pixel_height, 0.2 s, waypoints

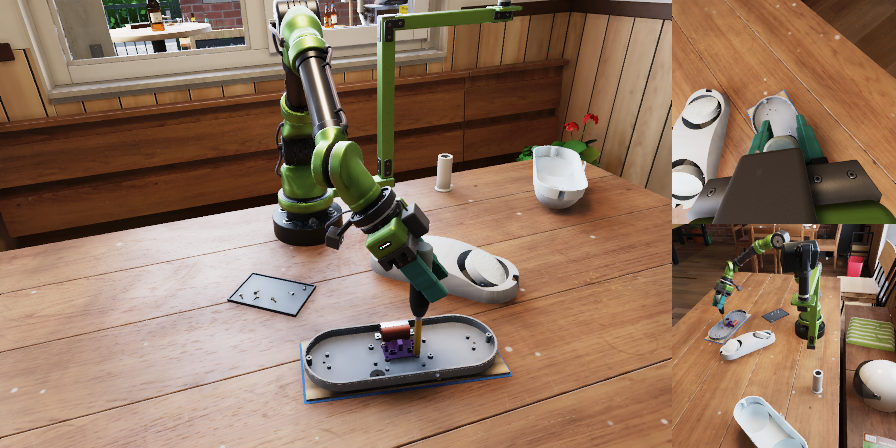R 123 395 529, 60 79 -13, -22 0 -98, 35. Camera 556, -2 49 87, 100 5 0

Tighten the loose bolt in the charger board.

R434279164500496500465
